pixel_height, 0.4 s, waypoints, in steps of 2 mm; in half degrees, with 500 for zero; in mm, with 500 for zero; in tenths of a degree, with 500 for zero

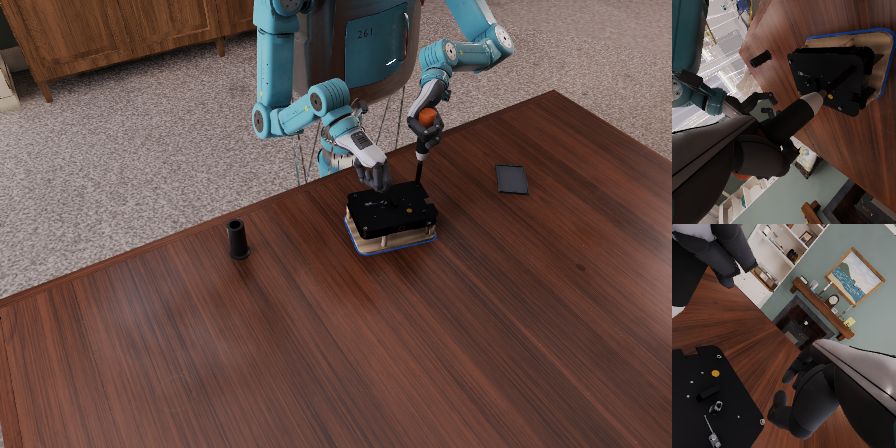R 88 772 853, 15 97 -21, 57 -26 -78, 6, tips 17 32 106, 18 62 108, 7 44 74. L 229 691 919, 43 27 -86, 90 -23 37, 0, tips 37 -65 101, 19 -34 73, 5 -34 72. Base. Camera 1698, 0 72 70, 100 0 0

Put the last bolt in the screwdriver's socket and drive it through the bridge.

R374189463500500500501t500500500i501500500m500500500 L439144500501500500500t496495497i503488482m500491480 B500500500
